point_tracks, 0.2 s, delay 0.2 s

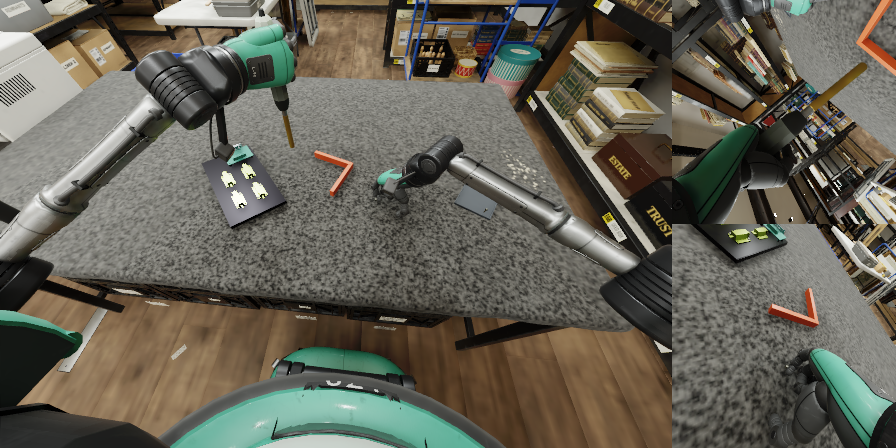R 141 -45 621, 12 67 74, -55 -58 61, 40, tips 15 9 116, 15 84 116, 6 44 74, -10 40 66, -22 39 59. L -116 -308 415, -17 -79 58, -98 9 -17, 0, tips 34 -64 103, 20 -40 66, 6 -38 66, -9 -34 61, -22 -33 58. Base. Camera 508, -1 -55 -83
0: (390.3, 168.5, 0.532)
1: (395.5, 212.3, 0.603)
2: (380.2, 200.4, 0.639)
3: (0.015, 0.009, 0.116)
4: (0.015, 0.084, 0.116)
5: (0.006, 0.044, 0.074)
6: (-0.010, 0.040, 0.066)
7: (-0.022, 0.039, 0.059)
10: (271.2, 79.6, 0.345)
11: (264.6, 50.4, 0.413)
12: (276.1, 50.8, 0.417)
13: (0.034, -0.064, 0.103)
14: (0.020, -0.040, 0.066)
15: (0.006, -0.038, 0.066)
16: (-0.009, -0.034, 0.061)
17: (-0.022, -0.033, 0.058)
base: (0.000, 0.000, 0.000)

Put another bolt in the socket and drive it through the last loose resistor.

0: (385.0, 168.0, 0.530)
1: (390.9, 212.0, 0.600)
2: (375.7, 200.1, 0.636)
3: (0.014, 0.010, 0.115)
7: (-0.021, 0.039, 0.060)
10: (271.0, 78.9, 0.344)
11: (264.5, 50.2, 0.413)
12: (276.0, 50.5, 0.416)
13: (0.034, -0.065, 0.102)
14: (0.020, -0.048, 0.058)
15: (0.005, -0.045, 0.058)
16: (-0.010, -0.041, 0.054)
17: (-0.023, -0.042, 0.047)
